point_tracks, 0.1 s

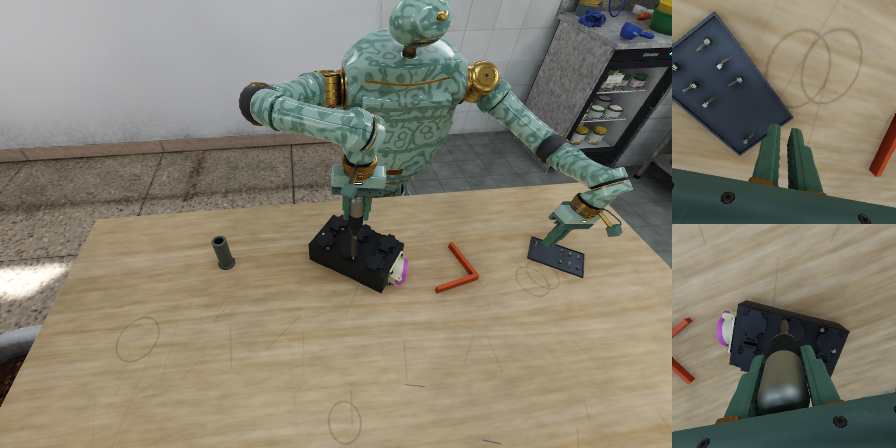R 46 -23 787, -1 71 70, -100 -4 3, 34. L 599 49 958, -25 69 68, -94 1 -35, 9. Base. Camera 797, 1 -69 -72
0: (357.9, 170.1, 0.703)
1: (367.0, 213.3, 0.786)
2: (343.3, 212.4, 0.788)
10: (580.3, 209.7, 0.877)
11: (545.2, 240.7, 0.953)
12: (552.7, 240.4, 0.964)
base: (0.000, 0.000, 0.000)

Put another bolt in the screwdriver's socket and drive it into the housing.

0: (357.9, 169.6, 0.702)
1: (364.8, 212.8, 0.786)
2: (345.5, 212.1, 0.787)
10: (584.9, 210.8, 0.874)
11: (550.7, 240.9, 0.956)
12: (560.3, 242.2, 0.959)
